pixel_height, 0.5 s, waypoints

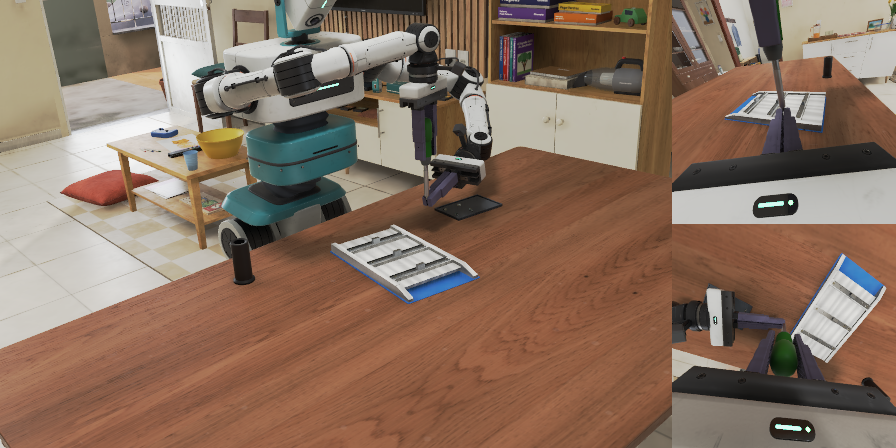R 169 514 1616, 0 100 0, -61 0 -79, 35. L 176 635 1625, -60 23 -77, -79 0 61, 2. Base. Camera 722, -3 39 92, 100 7 0

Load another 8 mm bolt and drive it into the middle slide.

R424154201499500499465 L428198089499500500498 B500500500
